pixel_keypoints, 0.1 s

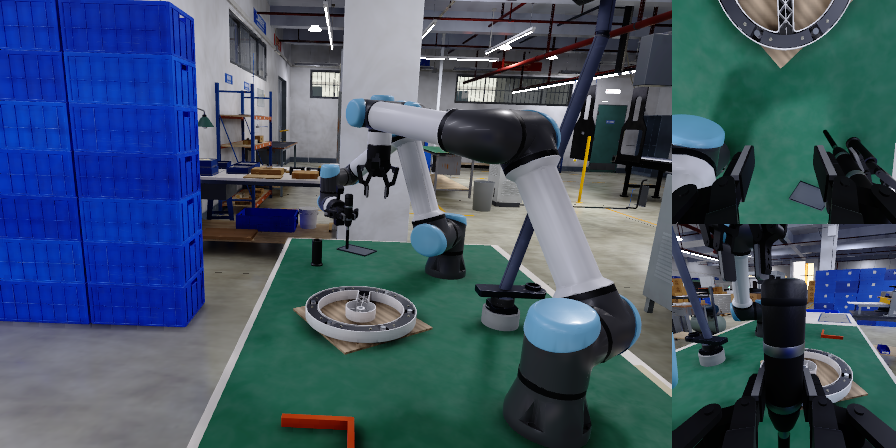R 41 -27 1535, 29 23 -93, -96 4 -29, 29. L 131 -106 1410, -4 97 24, -98 -8 17, 52. Camera 542, 3 -97 -23

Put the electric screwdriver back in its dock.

R495469524503479520498479527 L541394500528449500550451500
